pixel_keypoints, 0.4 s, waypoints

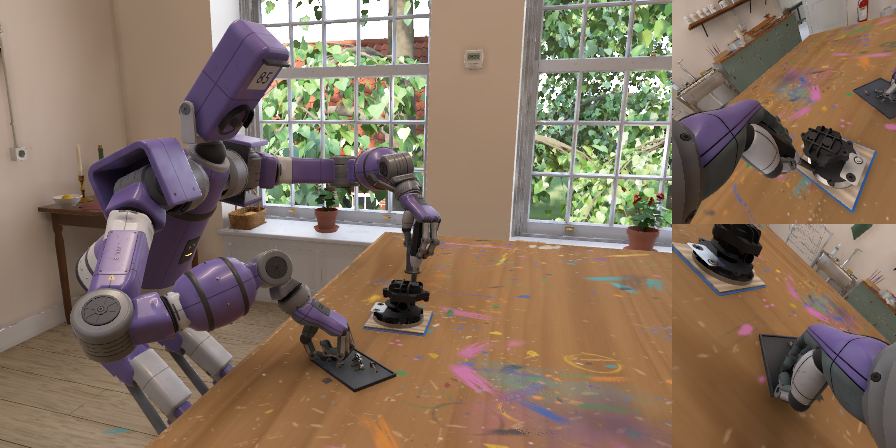R -13 269 1042, 1 97 22, 100 0 -5, 0, tips 17 36 106, 18 58 108, 6 44 74, -10 40 66. L 189 65 1254, -8 99 9, -64 -12 76, 21, tips 15 -27 124, 24 -62 125, 7 -65 126, -10 -43 56. Base. Camera 1256, -1 -97 -22

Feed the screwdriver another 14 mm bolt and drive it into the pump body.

R491619500489705500496705500t500500500i500500500m500500500r500500500 L575466475571541482579544491t502471489i498512496m499517492r500501500 B500500500
